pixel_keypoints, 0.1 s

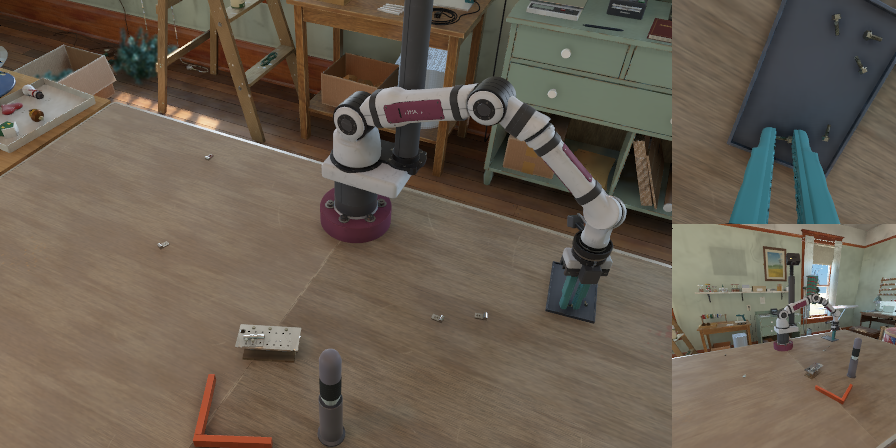R 479 161 1227, 1 75 67, 100 2 -3, 14. Camera 1718, -1 -75 -67

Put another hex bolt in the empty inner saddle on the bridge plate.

R747556502724617502738618502
